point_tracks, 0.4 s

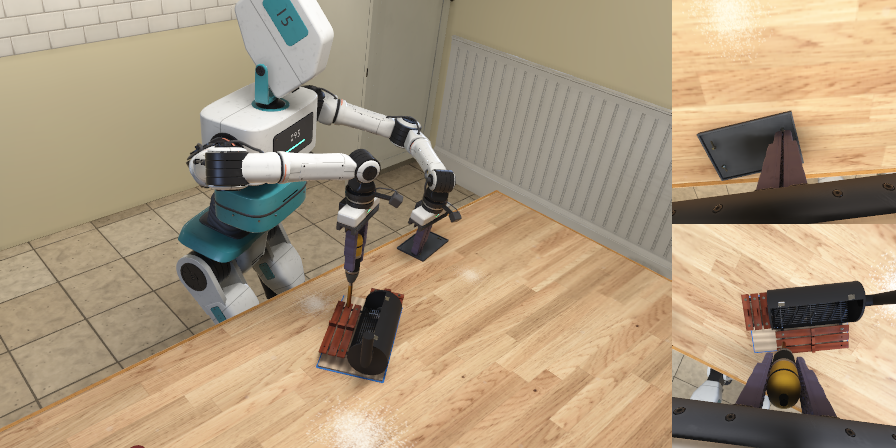R 43 88 1505, -6 83 55, -48 46 -75, 36. L 242 76 1863, -18 75 64, -70 36 -62, 1. Base. Camera 1094, 6 -83 -55
0: (357.0, 218.0, 1.439)
1: (358.1, 253.8, 1.526)
2: (347.6, 265.4, 1.484)
10: (426.8, 218.1, 1.786)
11: (413.7, 249.7, 1.856)
12: (418.1, 247.0, 1.869)
base: (0.000, 0.000, 0.000)

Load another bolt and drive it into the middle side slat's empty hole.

0: (356.8, 218.3, 1.439)
1: (357.2, 255.1, 1.523)
2: (348.5, 264.7, 1.488)
10: (426.5, 218.7, 1.787)
11: (413.4, 250.2, 1.858)
12: (417.6, 247.6, 1.870)
